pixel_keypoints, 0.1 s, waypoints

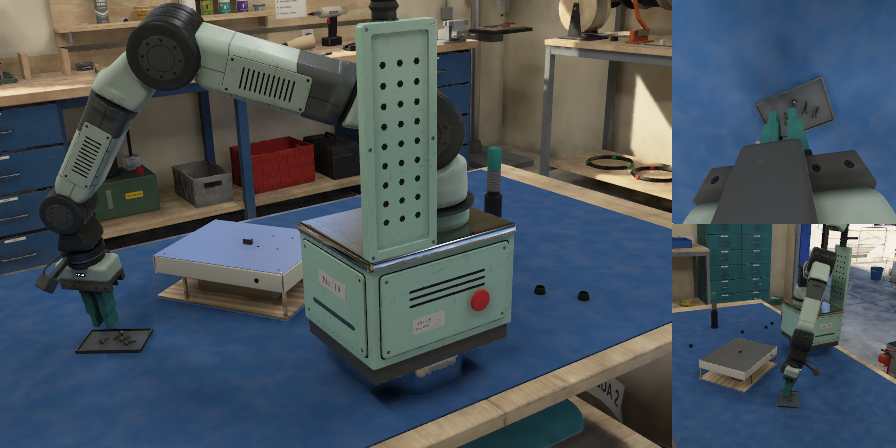R -403 163 1270, 9 86 50, 96 5 -26, 14. Camera 608, -5 -94 -34

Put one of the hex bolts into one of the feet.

R247562490261640499278642499
